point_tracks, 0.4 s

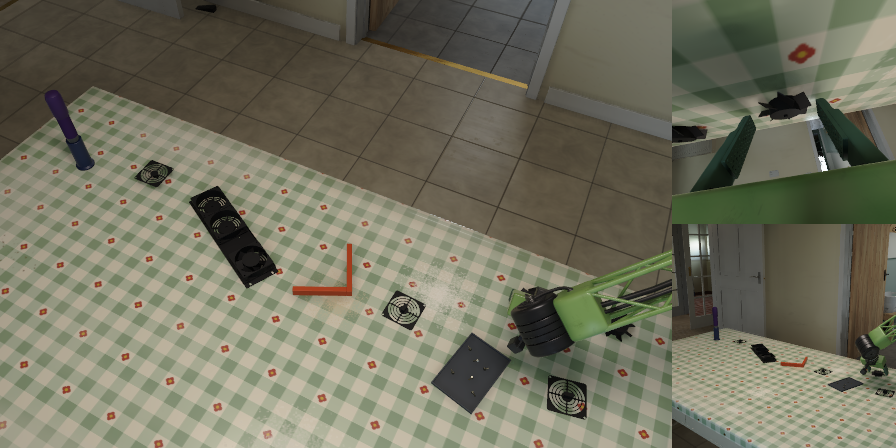R 431 168 1224, 28 -4 96, -92 -31 25, 81. Base. Camera 1084, 0 -63 -78
0: (537.7, 310.9, 1.109)
1: (557.8, 308.6, 1.211)
2: (510.6, 292.7, 1.237)
base: (0.000, 0.000, 0.000)

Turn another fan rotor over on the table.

0: (535.9, 315.2, 1.117)
1: (555.9, 311.0, 1.219)
2: (509.0, 295.2, 1.244)
